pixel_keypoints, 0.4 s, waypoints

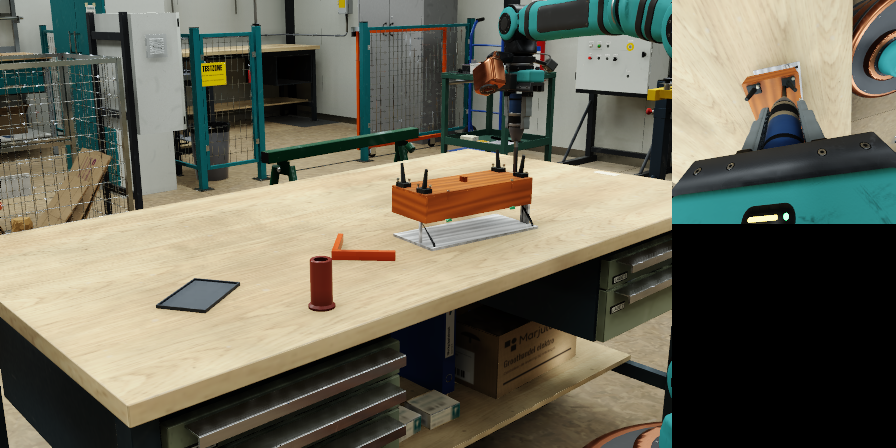R 418 -232 1830, 0 98 17, 57 14 -81, 37. Camera 505, -2 -96 -26

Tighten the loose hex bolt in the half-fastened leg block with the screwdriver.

R673275533668352515682348520
